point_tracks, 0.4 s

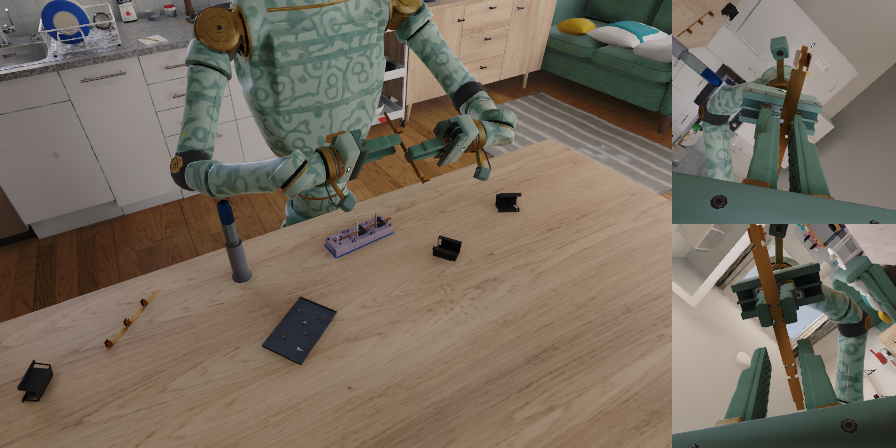R 109 -156 868, 90 -31 31, -18 39 90, 24. L 154 -140 870, -90 31 -31, 17 -39 -90, 10. Base. Camera 1517, -5 -78 -63
0: (335.8, 160.4, 0.830)
1: (393.3, 137.8, 0.848)
2: (386.9, 150.1, 0.888)
10: (461.3, 137.5, 0.907)
11: (414.9, 148.6, 0.857)
12: (409.9, 156.7, 0.884)
base: (0.000, 0.000, 0.000)

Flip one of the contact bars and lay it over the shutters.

0: (343.2, 158.4, 0.836)
1: (400.3, 136.1, 0.853)
2: (393.6, 148.4, 0.893)
10: (461.3, 137.5, 0.907)
11: (414.0, 149.9, 0.861)
12: (410.7, 155.4, 0.879)
